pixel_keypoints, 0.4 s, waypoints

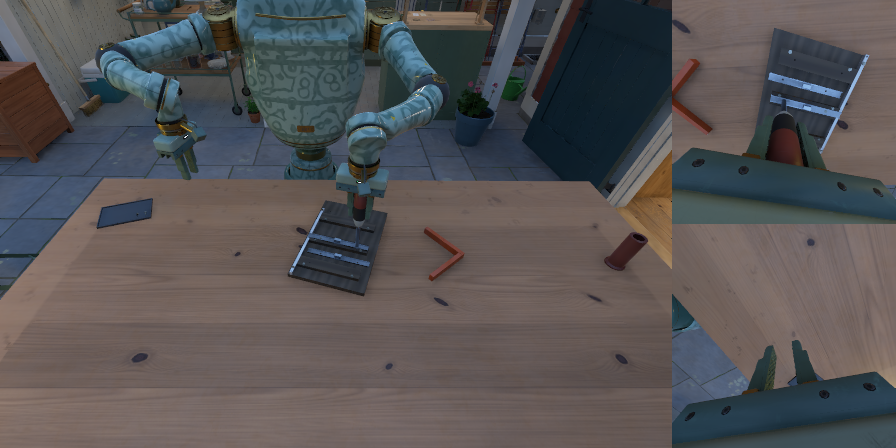R -390 -140 875, -1 72 69, -27 67 -70, 24. L 58 -30 809, -1 72 69, -96 -20 19, 32. Base. Camera 690, 1 -72 -69

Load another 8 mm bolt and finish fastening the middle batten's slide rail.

R339359500 L527420499514478497531482500 B500500500
